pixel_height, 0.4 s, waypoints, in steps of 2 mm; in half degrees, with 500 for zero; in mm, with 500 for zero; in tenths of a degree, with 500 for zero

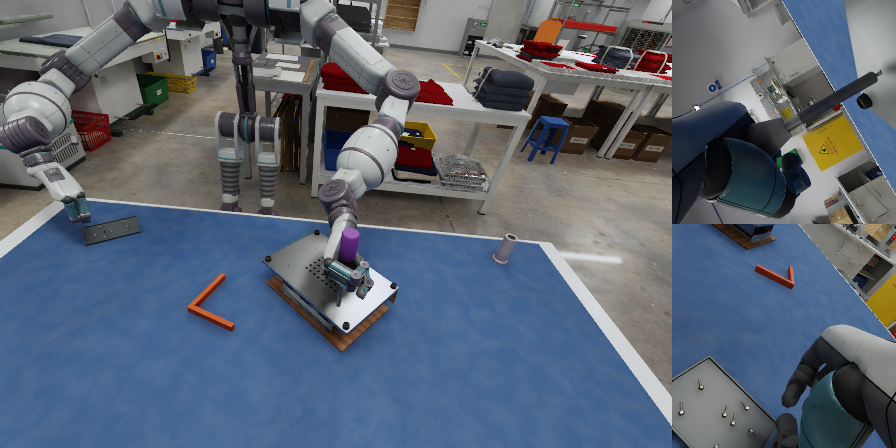R -684 625 764, 0 100 1, 75 0 -66, 1, tips 24 43 133, 27 73 135, 9 54 92. L 124 478 442, 72 10 -69, 69 -1 72, 0, tips 48 -73 130, 29 -47 86, 8 -46 84. Base. Camera 1461, 6 60 80, 100 -10 0

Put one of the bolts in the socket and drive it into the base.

R081218418500500500501t500500500i500500500m500500499 L373286492500500500500t498496498i501491484m500489488 B500500500
